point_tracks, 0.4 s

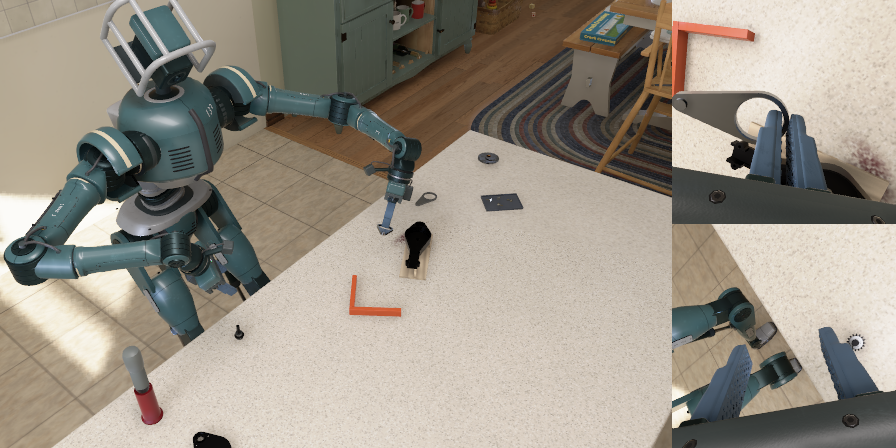R -264 135 1560, 37 38 85, 45 72 -52, 57. L 137 -4 1770, -24 93 27, 14 -25 96, 6. Base. Camera 1199, -4 -79 -61
0: (197.7, 262.5, 1.458)
1: (219.3, 267.0, 1.580)
2: (231.0, 291.5, 1.540)
10: (397.1, 179.8, 1.737)
11: (385.7, 220.5, 1.783)
12: (385.1, 222.9, 1.758)
base: (0.000, 0.000, 0.000)

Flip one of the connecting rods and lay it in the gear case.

0: (188.0, 261.6, 1.458)
1: (202.5, 279.4, 1.574)
2: (211.6, 302.4, 1.524)
10: (412.2, 180.4, 1.742)
11: (407.8, 217.2, 1.812)
12: (407.0, 220.8, 1.795)
